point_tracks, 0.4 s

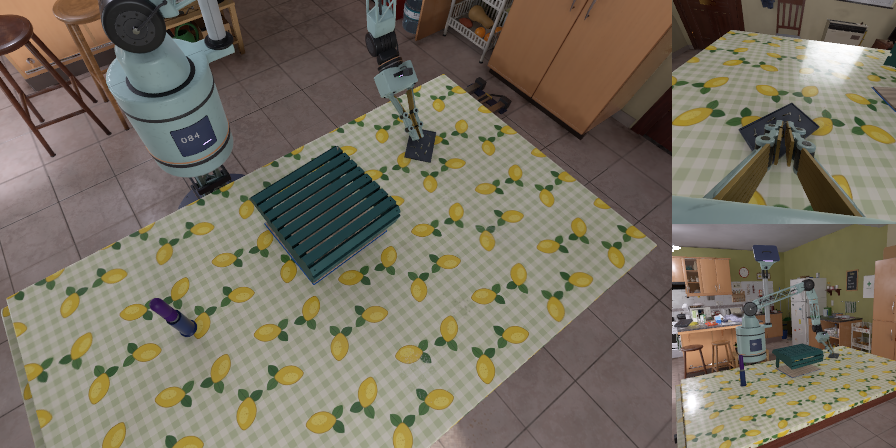R 291 -330 1358, 40 89 20, -86 44 -25, 6. Base. Camera 1050, 0 -50 -87
0: (403.1, 100.5, 1.334)
1: (418.1, 130.8, 1.361)
2: (412.3, 133.5, 1.354)
base: (0.000, 0.000, 0.000)

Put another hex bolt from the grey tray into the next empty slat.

0: (408.1, 85.9, 1.274)
1: (420.7, 119.5, 1.299)
2: (413.5, 121.9, 1.299)
